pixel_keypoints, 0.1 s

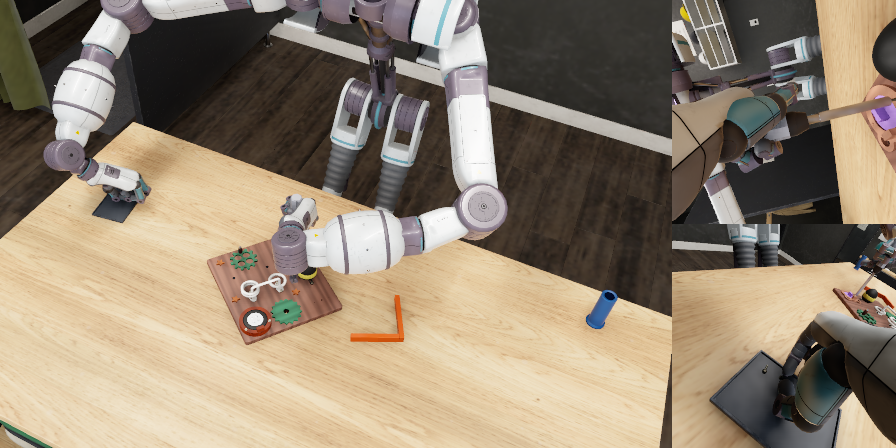R -591 -68 1936, 1 57 82, 100 2 -3, 0, tips 24 43 133, 27 73 135, 9 54 93. L -146 -50 1735, -61 -31 73, -75 52 -40, 0, tips 84 -118 98, 31 -42 82, 7 -44 71. Base. Camera 2149, 5 -69 -72

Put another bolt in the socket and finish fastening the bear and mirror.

R285427502293464502300465502t500503500i500496500m500500500 L470492501440474501446468501t500500500i500498496m500496498
